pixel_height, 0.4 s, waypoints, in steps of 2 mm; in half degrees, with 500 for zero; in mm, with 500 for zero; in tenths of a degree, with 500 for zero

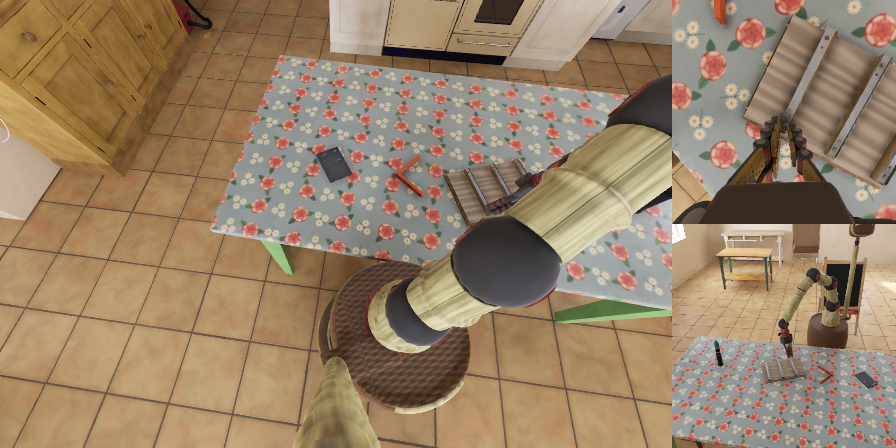R 550 795 418, -16 98 12, 74 3 67, 11. Base. Camera 1623, 0 91 41, 100 0 0

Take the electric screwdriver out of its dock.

R501201430500500500500 B500500500
